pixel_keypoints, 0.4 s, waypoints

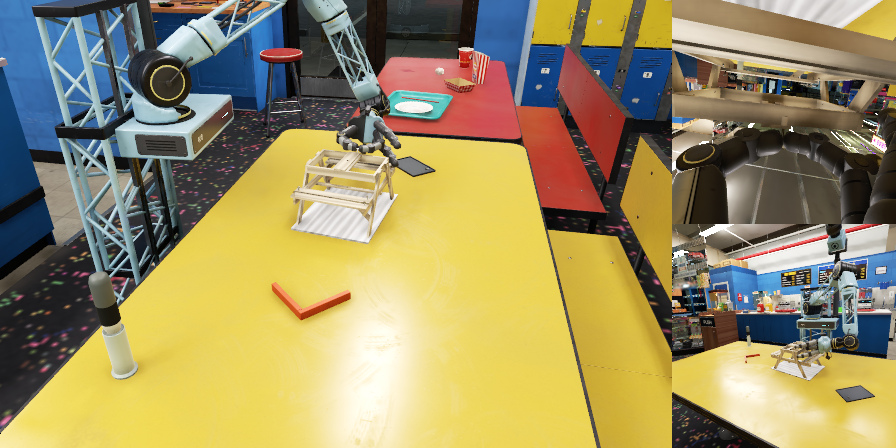R 65 -217 1504, -23 62 -75, 97 17 -16, 0, tips 0 -13 158, 30 110 167, 0 9 160, -30 110 168. Base. Camera 729, -1 -87 -49

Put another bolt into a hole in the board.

R529357500517386500525388499t500498500i500502498m500503500r500502499 B500500500
